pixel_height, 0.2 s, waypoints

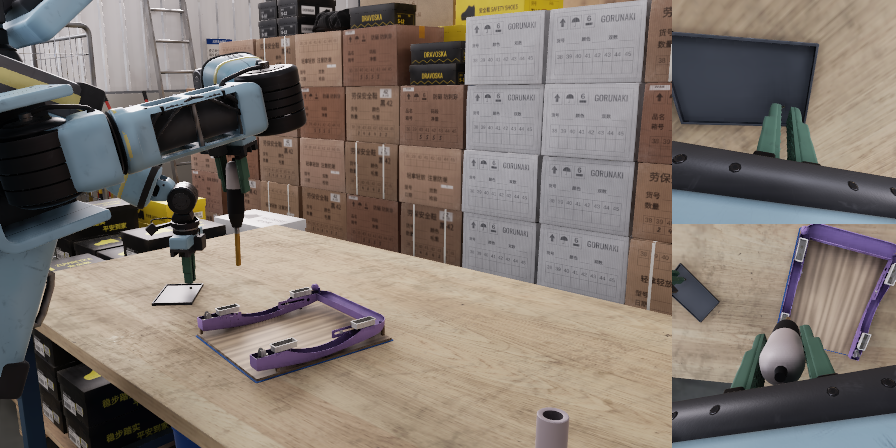R -209 205 1300, 10 98 18, 88 0 -48, 35. L -382 481 1573, 0 100 7, 14 -7 99, 8. Base. Camera 514, 0 22 98, 100 2 0

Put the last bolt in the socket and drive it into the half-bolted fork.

R228171329501482500465 L189276035502444496501 B500500500
